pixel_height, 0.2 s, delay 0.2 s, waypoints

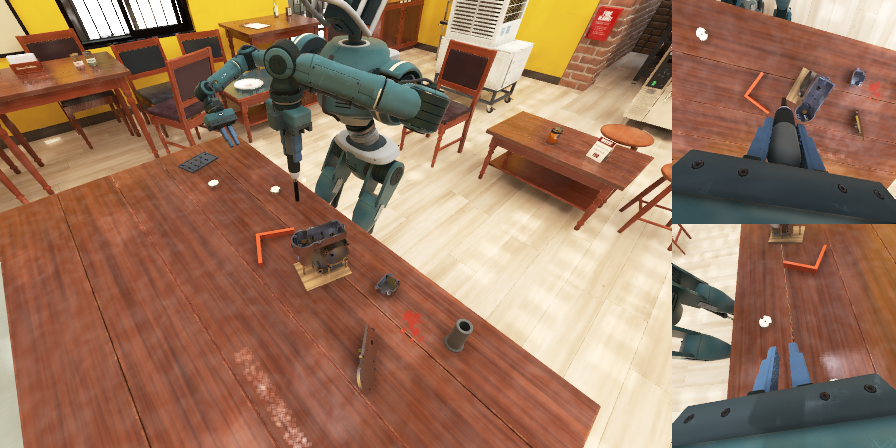R -389 585 1044, 46 74 -49, -69 -5 -72, 15. L -104 389 647, 0 100 0, 66 0 -75, 30. Base. Camera 766, 0 70 72, 100 -1 0

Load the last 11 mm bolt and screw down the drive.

R221143142520495521497 L300175349499499500470 B500500500
